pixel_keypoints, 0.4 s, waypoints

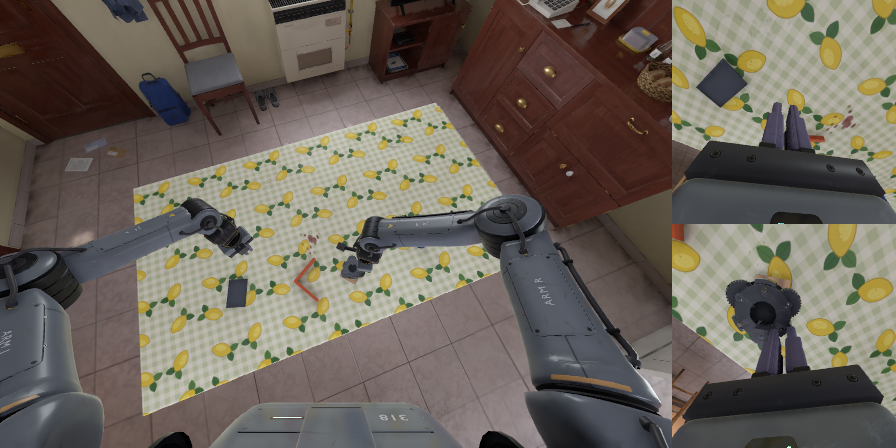R 101 148 854, 1 36 93, 13 -92 36, 11. L -331 95 832, 0 37 93, 70 -66 26, 9. Base. Head 0 69. Camera 983, 0 -36 -93

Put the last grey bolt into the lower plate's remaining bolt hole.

R529546497 L397522500415530502406542498 B500500500 E499500
